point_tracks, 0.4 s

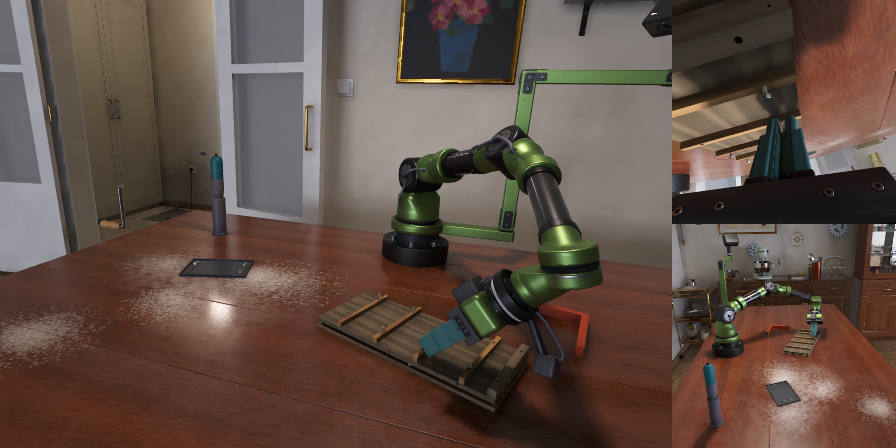R 141 173 594, -59 58 57, -65 8 -75, 6. Camera 371, 3 -96 -27
0: (499.0, 303.1, 0.526)
1: (436.2, 339.1, 0.604)
2: (427.8, 344.5, 0.584)

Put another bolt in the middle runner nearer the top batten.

0: (498.6, 305.7, 0.527)
1: (435.0, 342.0, 0.603)
2: (428.5, 346.2, 0.588)
